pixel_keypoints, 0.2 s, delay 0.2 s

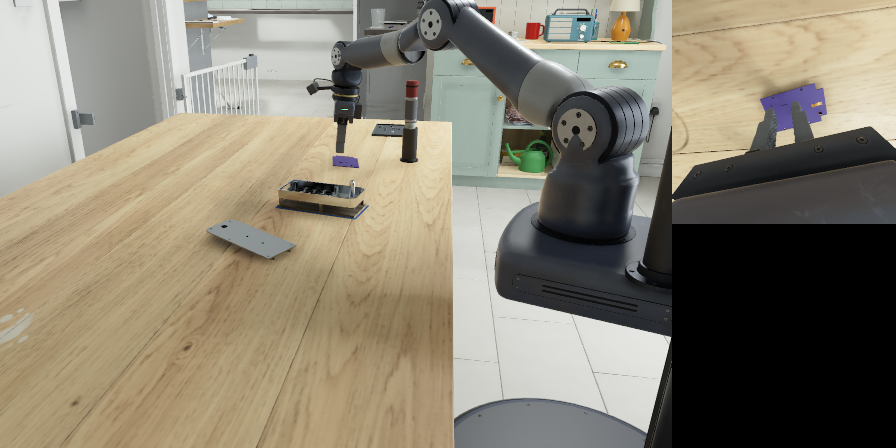R 10 -198 1483, -9 92 38, -1 -38 92, 22. Base. Camera 429, 0 -93 -38

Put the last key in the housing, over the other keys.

R508318501503391504503385499 B500500500
